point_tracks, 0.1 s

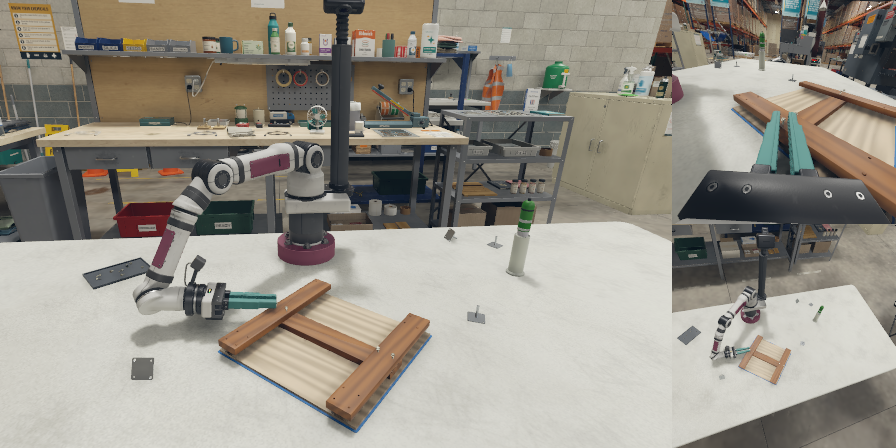R -140 166 867, 98 6 17, 14 35 -93, 11. Camera 1278, 2 -93 -36
0: (212.3, 298.5, 0.847)
1: (270.0, 296.5, 0.881)
2: (269.8, 304.0, 0.852)

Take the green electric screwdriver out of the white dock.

0: (211.7, 297.2, 0.846)
1: (269.5, 295.3, 0.880)
2: (269.3, 302.9, 0.851)
